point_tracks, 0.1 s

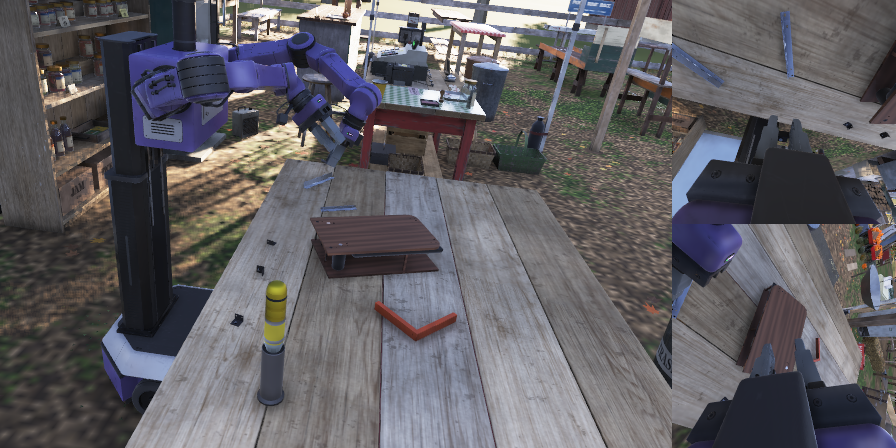R -3 -218 1355, 63 75 17, 61 -35 -71, 31. L -12 -192 1545, -47 80 37, 5 44 -90, 19. Base. Camera 685, 10 -89 -45
0: (304.7, 105.4, 1.335)
1: (328.0, 145.6, 1.373)
2: (339.7, 136.7, 1.337)
10: (350.0, 125.0, 1.500)
11: (331.3, 161.8, 1.527)
12: (330.8, 157.5, 1.562)
base: (0.000, 0.000, 0.000)

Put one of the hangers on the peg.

0: (295.2, 113.7, 1.382)
1: (322.1, 149.5, 1.419)
2: (332.7, 139.2, 1.390)
10: (352.1, 123.8, 1.502)
11: (332.9, 159.2, 1.537)
12: (332.4, 157.0, 1.555)
